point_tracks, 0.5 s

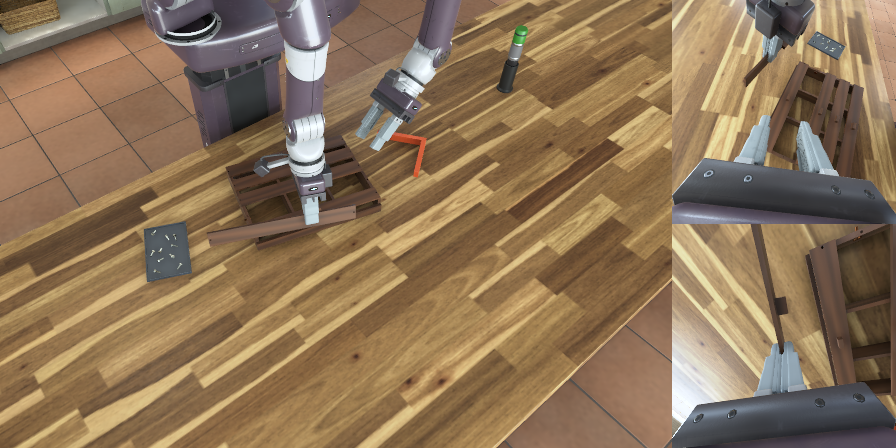R -52 -16 1162, 3 75 66, -26 -63 73, 4. L 73 -186 1211, -56 78 27, -62 -61 49, 38. Base. Camera 1022, 1 -63 -77
0: (306.3, 168.2, 1.083)
1: (311.2, 218.7, 1.154)
2: (308.7, 211.6, 1.171)
10: (401.4, 90.3, 1.178)
11: (360.2, 130.2, 1.225)
12: (377.5, 144.5, 1.197)
base: (0.000, 0.000, 0.000)

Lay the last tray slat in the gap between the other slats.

0: (308.2, 175.4, 1.070)
1: (309.2, 219.4, 1.157)
2: (310.7, 212.1, 1.170)
10: (401.1, 90.7, 1.179)
11: (360.0, 130.6, 1.226)
12: (377.2, 144.9, 1.198)
